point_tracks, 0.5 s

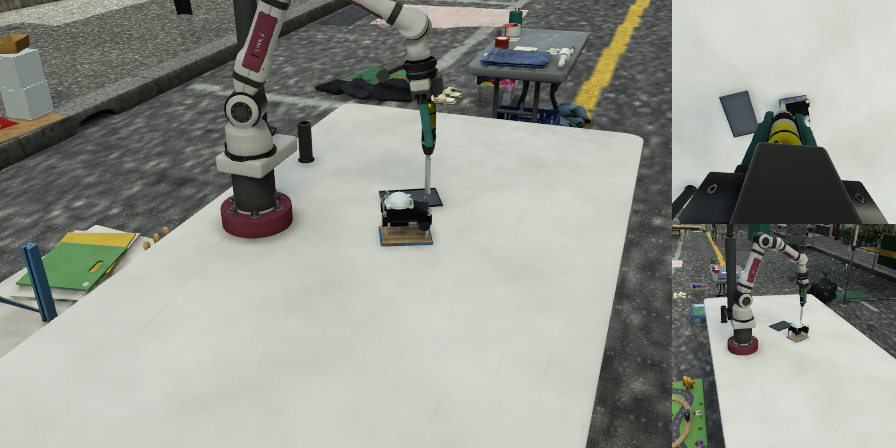R 205 -188 1500, 19 88 43, -26 46 -85, 31. Camera 1535, -4 -88 -47
0: (421.8, 83.3, 1.449)
1: (430.8, 132.7, 1.521)
2: (427.6, 141.0, 1.478)

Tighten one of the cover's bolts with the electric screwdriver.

0: (420.2, 89.1, 1.455)
1: (428.2, 140.5, 1.515)
2: (426.9, 143.9, 1.497)
